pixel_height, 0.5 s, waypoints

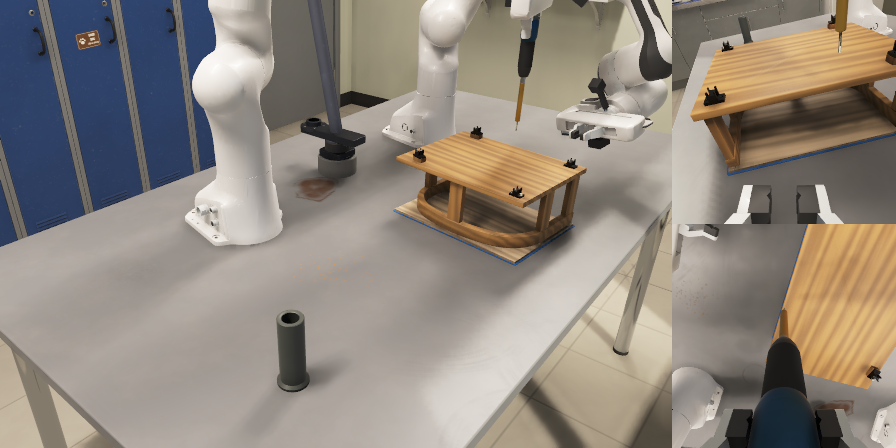R 397 236 1273, 2 100 -1, -50 0 -86, 34. L 555 472 1299, -81 19 -55, -53 14 83, 14. Camera 620, 0 47 88, 100 0 0

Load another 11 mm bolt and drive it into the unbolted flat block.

R488024385500500501466 L587130124500510454496
